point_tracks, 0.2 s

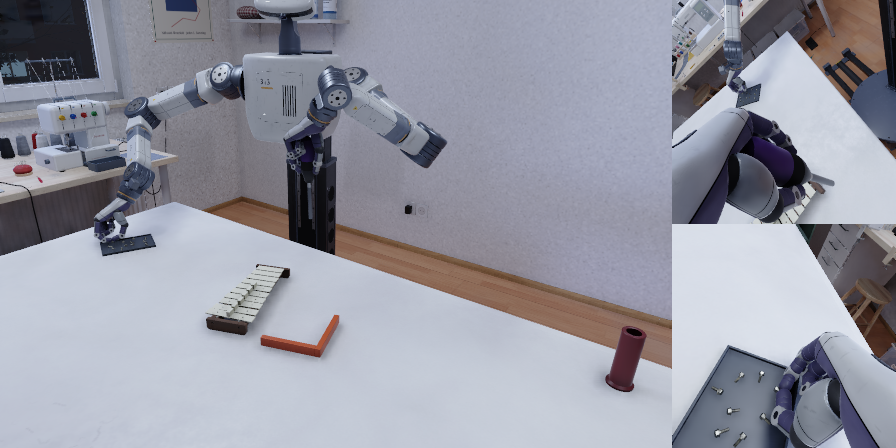R -680 59 1460, 11 99 9, -92 14 -38, 0, tips 18 39 106, 19 52 108, 7 45 63, -10 43 56, -22 42 51. L -72 -141 1204, 3 94 35, 81 18 -56, 27, tips 17 -22 124, 25 -66 125, 4 -63 125, -10 -43 56, -22 -41 51. Base. Camera 617, 1 -93 -38
0: (105.1, 203.1, 1.449)
1: (115.0, 241.8, 1.464)
2: (107.8, 242.8, 1.456)
3: (0.018, 0.039, 0.106)
4: (0.019, 0.052, 0.108)
5: (0.007, 0.045, 0.063)
6: (-0.010, 0.043, 0.056)
7: (-0.022, 0.042, 0.051)
10: (303.5, 118.4, 1.161)
11: (313.5, 168.0, 1.190)
12: (298.9, 165.8, 1.217)
13: (0.017, -0.022, 0.124)
14: (0.025, -0.066, 0.125)
15: (0.004, -0.063, 0.125)
16: (-0.010, -0.043, 0.056)
17: (-0.022, -0.041, 0.051)
base: (0.000, 0.000, 0.000)

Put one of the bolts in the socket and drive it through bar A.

0: (105.1, 203.0, 1.449)
1: (115.0, 241.7, 1.464)
2: (107.8, 242.8, 1.456)
3: (0.018, 0.045, 0.103)
4: (0.020, 0.047, 0.104)
5: (0.007, 0.045, 0.062)
6: (-0.011, 0.043, 0.056)
10: (303.4, 117.9, 1.161)
11: (311.1, 167.1, 1.194)
12: (301.2, 165.6, 1.212)
13: (0.020, -0.054, 0.113)
14: (0.021, -0.050, 0.119)
15: (0.005, -0.048, 0.118)
17: (-0.021, -0.041, 0.051)
